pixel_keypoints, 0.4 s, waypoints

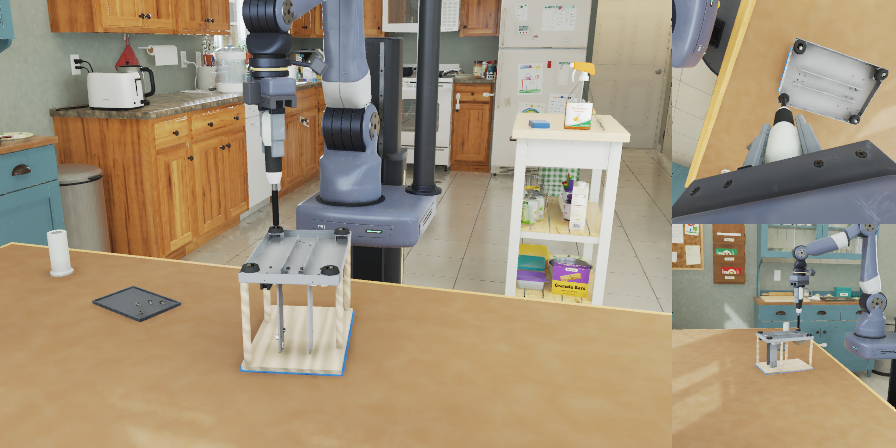R -110 -132 1076, 1 96 29, 47 25 -85, 35. Base. Camera 484, 0 -96 -28

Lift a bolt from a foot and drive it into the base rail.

R434268497434373484438376510 B500500500
